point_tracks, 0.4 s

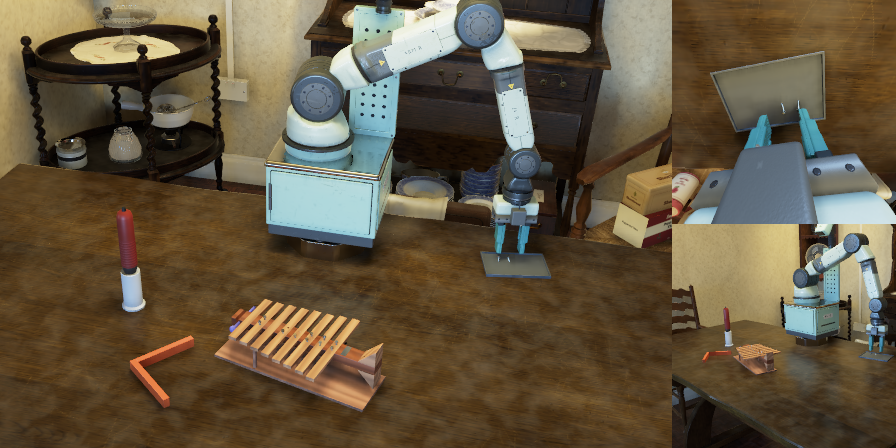R 404 52 1962, -3 88 47, -100 -2 -2, 42. Camera 1072, 4 -86 -51
0: (515.4, 199.0, 1.906)
1: (521.9, 245.6, 1.962)
2: (495.4, 245.0, 1.961)

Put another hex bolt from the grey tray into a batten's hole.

0: (515.1, 200.6, 1.908)
1: (515.4, 247.0, 1.964)
2: (501.4, 246.7, 1.963)
